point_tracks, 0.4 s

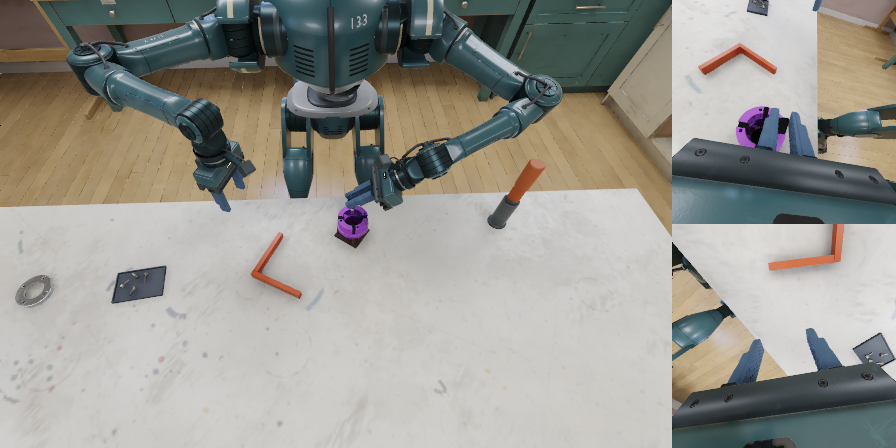R -239 -66 749, 1 56 83, -31 79 -53, 60. L 37 -58 779, -80 35 49, -3 -83 56, 15. Base. Camera 724, -1 -56 -83
0: (215.2, 156.4, 0.650)
1: (239.7, 181.8, 0.770)
2: (223.1, 207.5, 0.728)
10: (394.7, 177.8, 0.720)
11: (350.0, 193.1, 0.789)
12: (350.8, 204.6, 0.769)
base: (0.000, 0.000, 0.000)

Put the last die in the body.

10: (394.3, 178.5, 0.722)
11: (349.9, 196.1, 0.787)
12: (350.4, 202.7, 0.775)
